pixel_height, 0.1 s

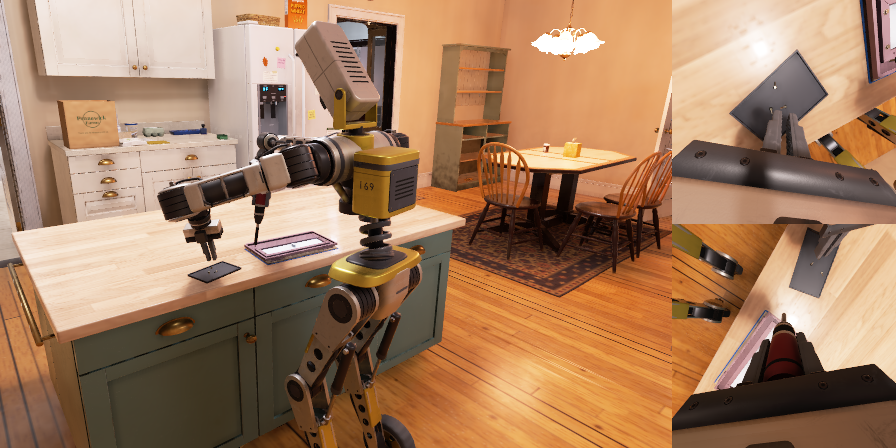R -252 407 1535, -12 98 -15, -99 -11 7, 35. L -395 557 1403, 15 97 19, 99 -16 1, 8. Base. Camera 620, 1 30 95, 100 -2 0

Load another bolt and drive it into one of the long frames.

R265201213513471494465 L209257059484474507501 B500500500
